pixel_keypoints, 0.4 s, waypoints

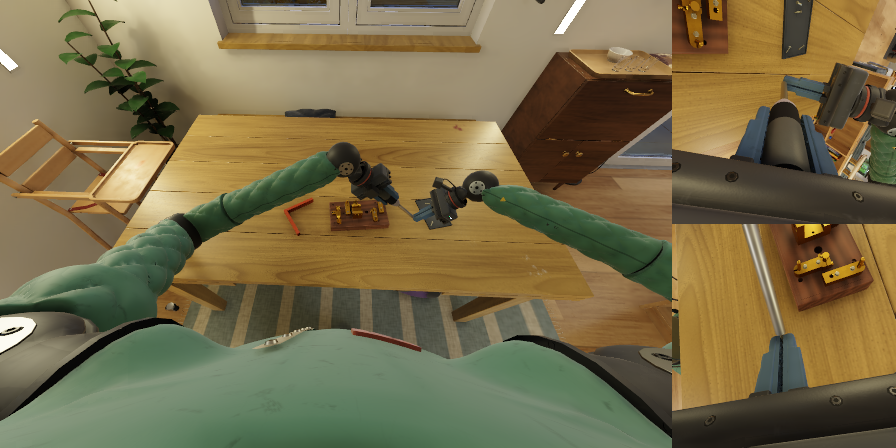R 283 -23 779, -61 40 68, 5 -84 54, 1. L 167 -81 697, 71 40 58, 70 -36 -61, 31. Camera 763, 0 -54 -84

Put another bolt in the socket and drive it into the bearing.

R612464498579490501579486494 L528431502558456507547465498
